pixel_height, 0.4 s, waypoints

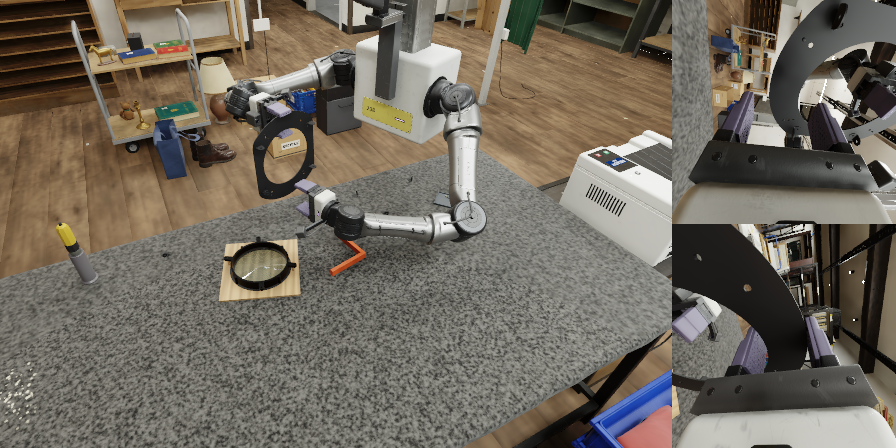R -133 509 1003, 74 0 -67, 0 -100 0, 50. L -91 715 965, -74 0 67, 0 -100 0, 68. Base. Camera 942, 0 65 76, 100 0 0

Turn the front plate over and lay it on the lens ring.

R283122434500500500490 L302195228500500500500 B499496491
